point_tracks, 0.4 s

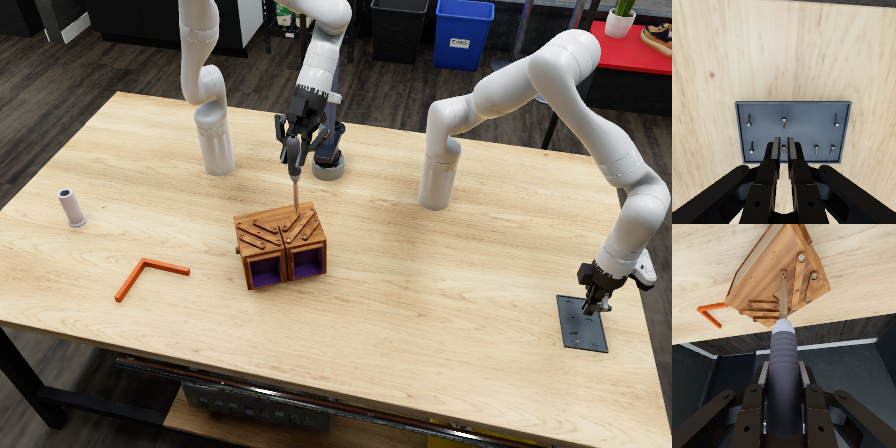R -94 -152 1182, -29 95 11, 90 31 -31, 29. L 581 185 1224, -1 71 70, -17 69 -70, 8. Camera 1046, 1 -71 -70
0: (308.0, 101.0, 1.169)
1: (283.1, 151.1, 1.189)
2: (302.3, 157.0, 1.174)
10: (608.3, 270.0, 1.140)
11: (590.1, 308.9, 1.215)
12: (588.1, 299.2, 1.234)

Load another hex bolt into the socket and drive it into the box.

0: (308.0, 103.8, 1.173)
1: (288.7, 155.3, 1.190)
2: (296.6, 157.8, 1.183)
10: (607.3, 278.3, 1.155)
11: (589.3, 316.4, 1.229)
12: (587.1, 306.2, 1.250)
